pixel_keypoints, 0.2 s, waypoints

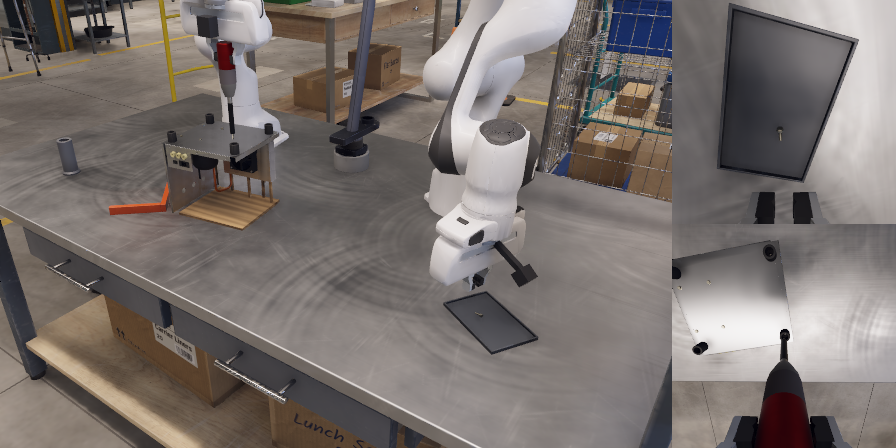R -216 -330 1140, 0 87 49, 81 29 -51, 34. L 243 100 1020, -3 87 50, -81 27 -52, 12. Camera 1408, 0 -88 -48

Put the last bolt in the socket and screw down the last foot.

R385152500387247492394250507 L649507505635600504648592501
